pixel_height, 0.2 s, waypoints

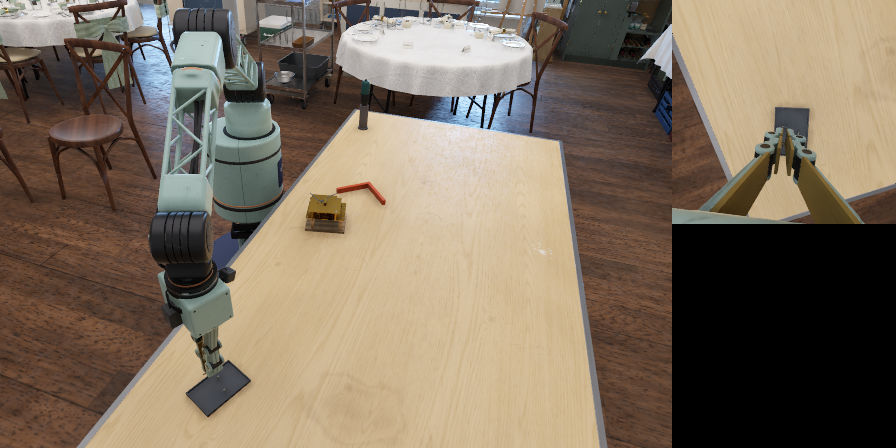R -242 797 581, -1 100 1, 69 1 -73, 6. Base. Camera 867, 1 59 80, 100 -2 0

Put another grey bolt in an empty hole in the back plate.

R210362071499500500494 B514532500
